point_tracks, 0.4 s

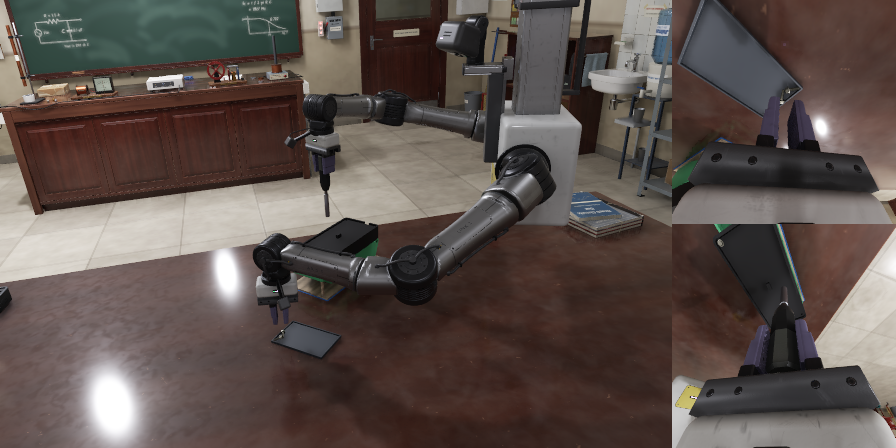R -34 -164 1479, 6 91 41, -66 -27 70, 29. L -136 225 1245, 5 92 39, -100 8 -6, 14. Base. Camera 779, -6 -91 -41
0: (320.4, 125.8, 1.430)
1: (328.9, 168.2, 1.462)
2: (318.0, 165.0, 1.496)
10: (274.6, 271.8, 1.198)
11: (272.5, 315.7, 1.244)
12: (286.6, 314.4, 1.246)
base: (0.000, 0.000, 0.000)

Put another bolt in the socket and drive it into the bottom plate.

0: (320.3, 125.5, 1.430)
1: (325.6, 167.0, 1.472)
2: (321.1, 165.6, 1.486)
10: (274.7, 276.0, 1.202)
11: (272.5, 319.5, 1.249)
12: (286.6, 318.2, 1.251)
